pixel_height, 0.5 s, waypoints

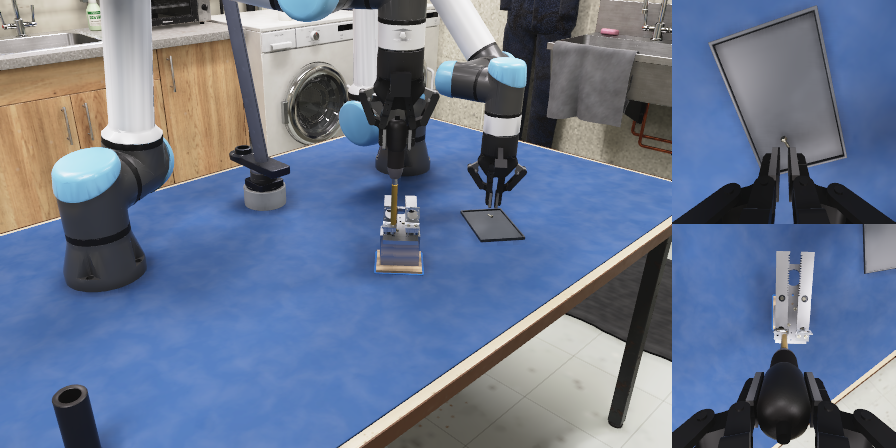R 101 318 1002, -1 100 5, 100 1 -6, 35. L 344 538 1241, 0 100 0, -98 0 18, 7. Camera 592, -1 44 90, 100 1 0

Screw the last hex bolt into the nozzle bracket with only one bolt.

R396134275499500500465 L493195055500495500501
